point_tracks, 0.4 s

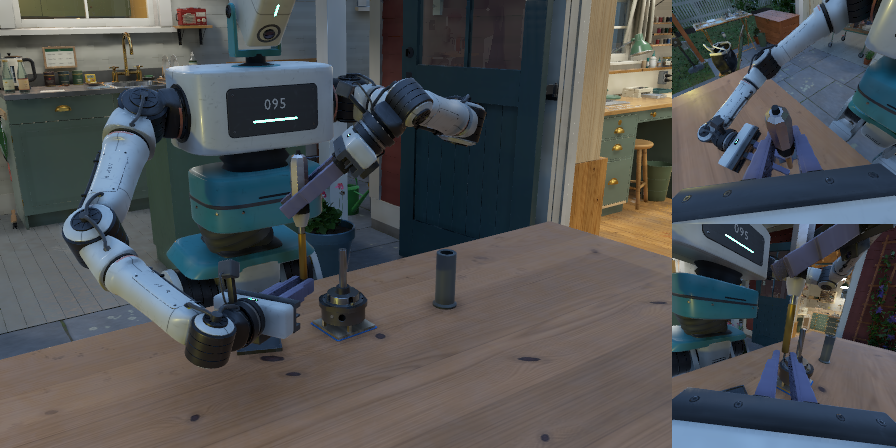R -61 107 1101, 43 -21 88, 90 12 -42, 17. L -77 -31 1067, -75 64 17, -4 -30 95, 30. Base. Camera 540, -1 -95 -30
0: (263.0, 307.0, 0.996)
1: (290.6, 282.9, 1.109)
2: (309.4, 286.3, 1.094)
10: (343.0, 157.9, 1.046)
11: (289.3, 200.7, 1.091)
12: (288.5, 209.0, 1.043)
base: (0.000, 0.000, 0.000)

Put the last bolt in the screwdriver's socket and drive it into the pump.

0: (252.9, 312.3, 0.977)
1: (268.3, 284.8, 1.101)
2: (315.5, 293.4, 1.063)
10: (357.0, 153.9, 1.064)
11: (303.2, 198.1, 1.094)
12: (303.1, 201.3, 1.074)
